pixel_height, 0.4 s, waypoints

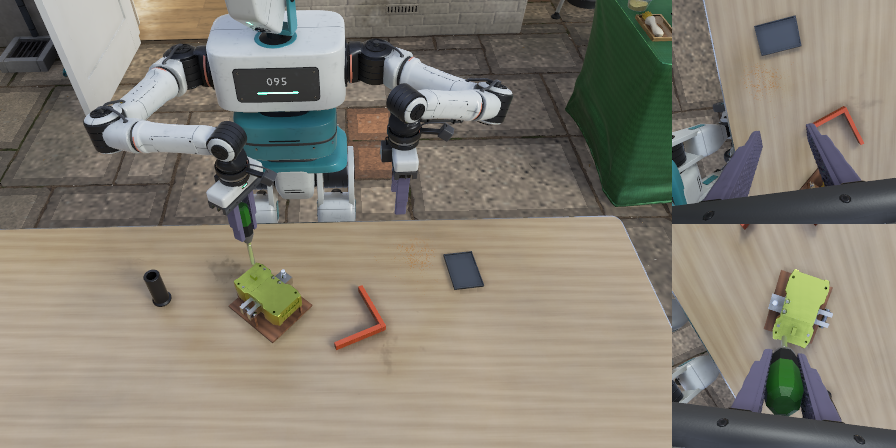R -230 935 825, -1 100 1, -53 0 -85, 32. L 119 898 879, 0 100 0, 4 0 -100, 60. Base. Camera 1173, -2 75 67, 100 3 0

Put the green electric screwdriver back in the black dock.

R173232249500500500468 L397197274 B500500500
